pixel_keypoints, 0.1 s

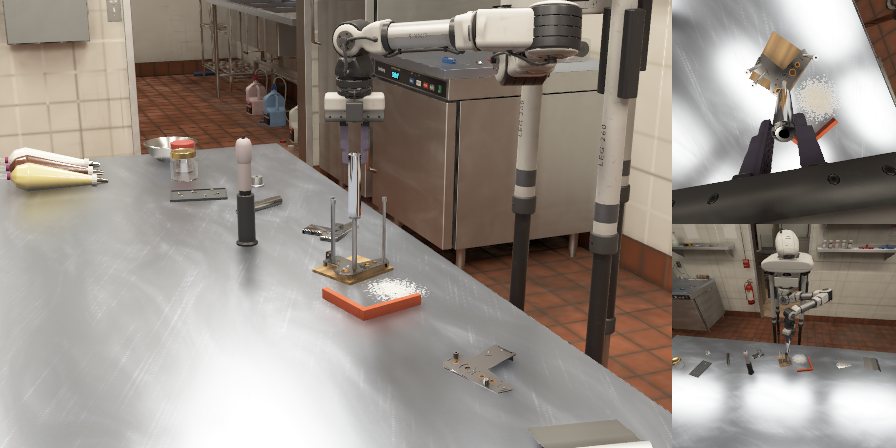R 36 -129 1745, 1 95 31, 100 0 -2, 24. Base. Camera 648, -1 -95 -30

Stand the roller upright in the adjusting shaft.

R517321504509414503527414503 B500500500
